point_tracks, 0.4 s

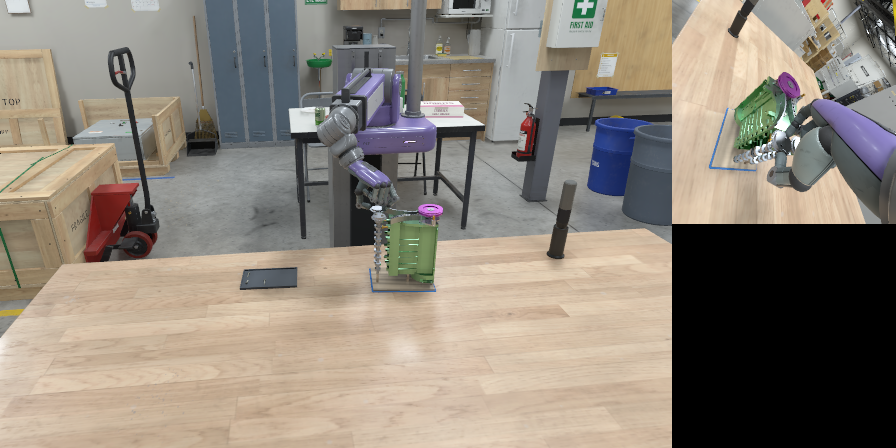R 101 -30 1191, 0 96 27, 91 11 -41, 10, tips 17 25 104, 17 69 106, 7 32 70, -8 29 64, -17 30 57. Base. Camera 659, -1 -91 -42
0: (376.2, 163.8, 1.158)
1: (369.5, 210.5, 1.197)
2: (380.7, 211.8, 1.185)
3: (0.017, 0.025, 0.104)
4: (0.017, 0.069, 0.106)
5: (0.007, 0.032, 0.070)
6: (-0.008, 0.029, 0.064)
7: (-0.017, 0.030, 0.057)
base: (0.000, 0.000, 0.000)

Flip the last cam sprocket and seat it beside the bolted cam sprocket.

0: (376.3, 164.7, 1.158)
1: (371.4, 211.5, 1.195)
2: (378.8, 212.4, 1.187)
3: (0.017, 0.031, 0.102)
4: (0.018, 0.061, 0.102)
6: (-0.009, 0.030, 0.063)
7: (-0.017, 0.031, 0.058)
